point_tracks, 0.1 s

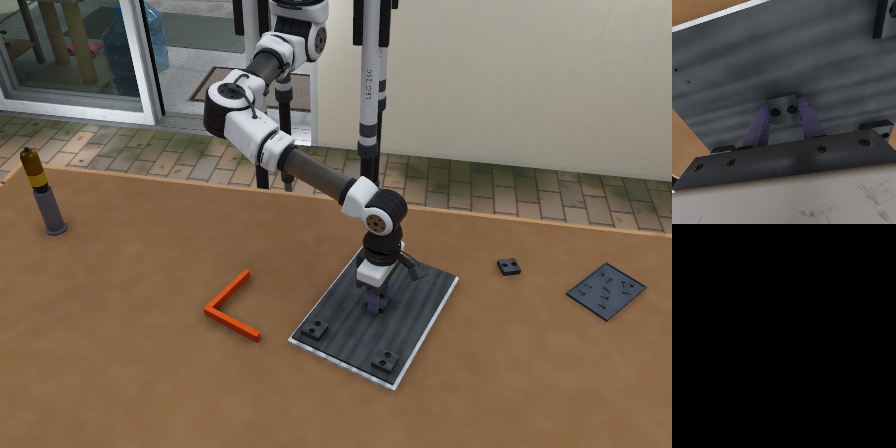R 84 150 1194, 0 76 65, -49 57 -66, 37. Base. Camera 1671, 1 -77 -64
0: (380.5, 254.4, 1.116)
1: (383.8, 289.0, 1.213)
2: (370.9, 307.8, 1.175)
base: (0.000, 0.000, 0.000)

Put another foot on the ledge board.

0: (380.5, 255.3, 1.117)
1: (385.4, 287.4, 1.219)
2: (369.2, 311.1, 1.171)
